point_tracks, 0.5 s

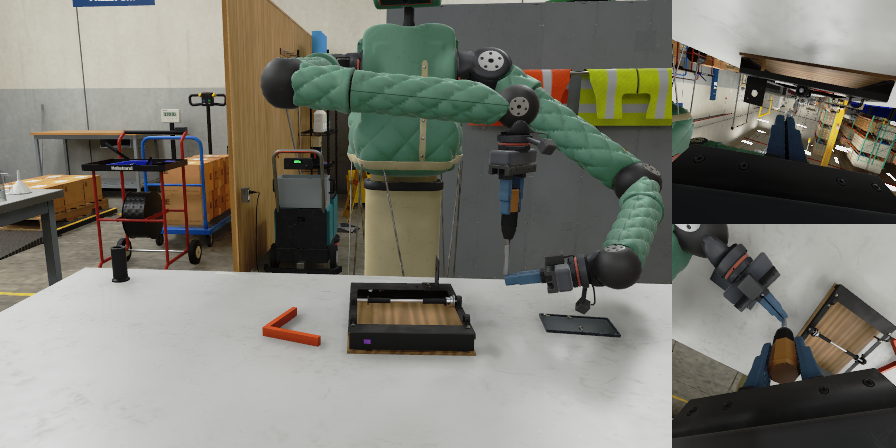R 369 -35 1148, 1 98 21, -74 14 -65, 31. L 379 120 1178, -90 16 40, -37 19 -91, 2. Camera 475, 0 -98 -21
0: (513.0, 149.2, 1.123)
1: (515.8, 204.9, 1.164)
2: (503.0, 207.9, 1.131)
10: (569.4, 271.5, 1.130)
11: (509.5, 279.8, 1.168)
12: (510.2, 276.9, 1.187)

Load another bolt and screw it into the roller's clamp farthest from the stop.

0: (512.9, 149.6, 1.123)
1: (514.4, 205.5, 1.162)
2: (504.1, 207.9, 1.135)
10: (569.4, 271.4, 1.130)
11: (509.2, 280.8, 1.159)
12: (510.5, 275.5, 1.195)
